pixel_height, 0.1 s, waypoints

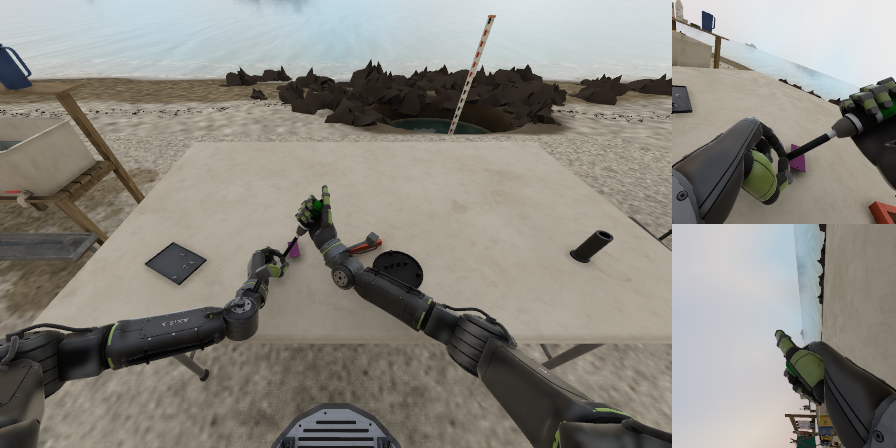R -93 375 462, -69 -70 17, 1 23 97, 0, tips 65 95 80, 22 45 80, 5 36 70, -11 33 67, -29 47 75. L -144 543 405, 56 52 65, 69 15 -71, 0, tips 17 -41 106, 19 -54 108, 7 -45 63, -10 -43 56, -22 -42 51. Base. Head 0 45. Camera 582, 0 71 71, 100 0 0

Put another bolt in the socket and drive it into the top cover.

R297199205499499501500t499500500i500500499m501502500r500501499l500501500 L285256041500500500500t502495497i501506497m500500500r500501501l501500500 B500500500 E501500
